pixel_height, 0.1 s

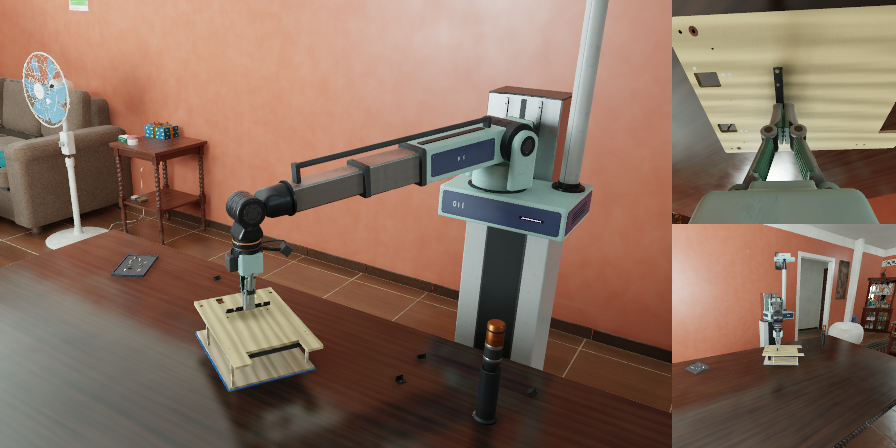R -184 680 1310, 0 100 0, 45 0 -89, 0. Base. Camera 792, 1 35 94, 100 -3 0

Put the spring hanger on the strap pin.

R247304106499500499500
